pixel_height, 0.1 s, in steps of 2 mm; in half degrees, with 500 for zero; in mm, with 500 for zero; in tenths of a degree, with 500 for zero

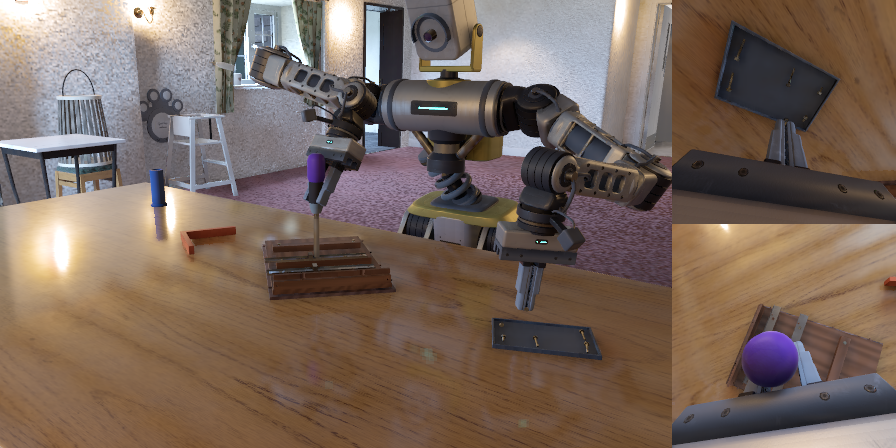R -38 237 1083, -39 85 -35, -66 0 75, 29. L 294 347 830, -6 100 5, -100 -7 4, 2. Base. Camera 1151, 0 26 97, 100 0 0

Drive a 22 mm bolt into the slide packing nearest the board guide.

R315198455501500499471 L512293405511469506498
